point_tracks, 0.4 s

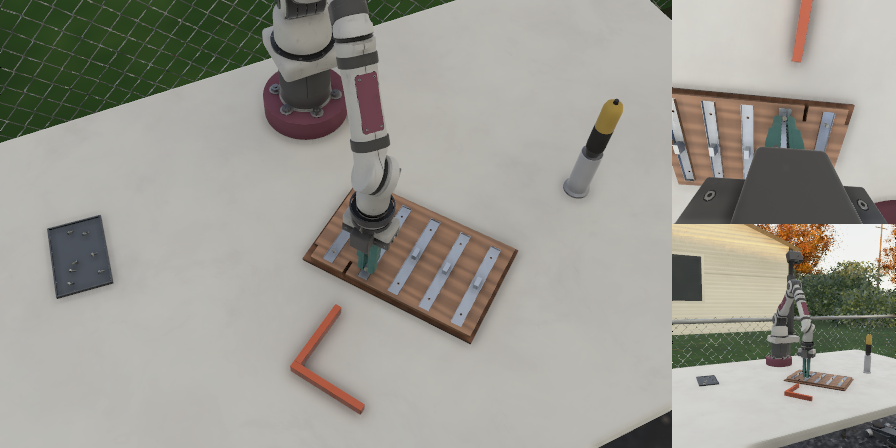R 53 67 1197, -1 56 83, -87 -41 28, 7. Camera 1071, 0 -56 -83
0: (370.0, 222.8, 1.098)
1: (373.7, 266.2, 1.194)
2: (359.7, 259.4, 1.201)

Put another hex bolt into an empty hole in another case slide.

0: (371.6, 221.5, 1.104)
1: (375.3, 264.9, 1.199)
2: (361.1, 258.0, 1.207)
